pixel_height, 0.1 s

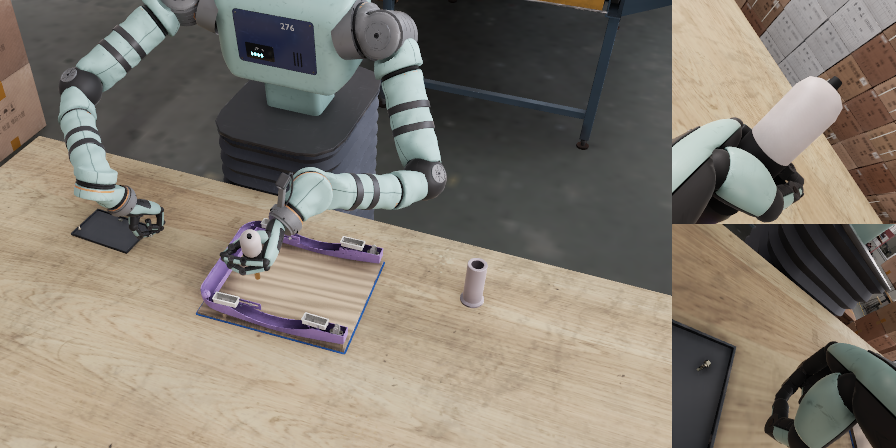R -392 1101 1265, 0 100 -9, 82 6 57, 0, tips 14 33 90, 16 43 92, 5 37 53. L -186 921 999, -97 7 -25, -25 -49 83, 0, tips 12 -31 102, 17 -36 103, 4 -36 101. Base. Camera 1132, 0 64 77, 100 -1 0

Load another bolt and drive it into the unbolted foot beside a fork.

R155241029493516496500t502511493i503490493m500500501 L202261195517504502500t507483493i498521487m500500500 B500500500
